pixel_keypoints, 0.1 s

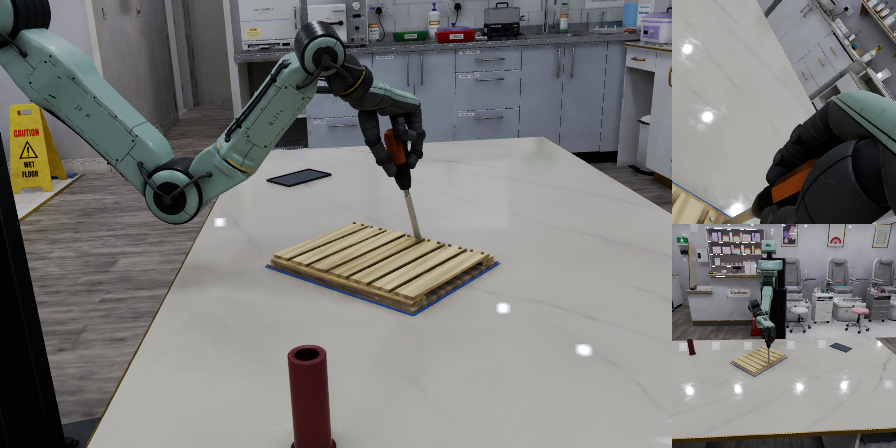R 111 -110 1189, 27 92 29, 71 -39 58, 19, tips 19 35 148, 30 72 149, 7 75 149, -14 52 68. Base. Camera 445, -5 -95 -32

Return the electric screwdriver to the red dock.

R547308500557410504567403497t504539484i497480492m500480491r500500500 B500500500
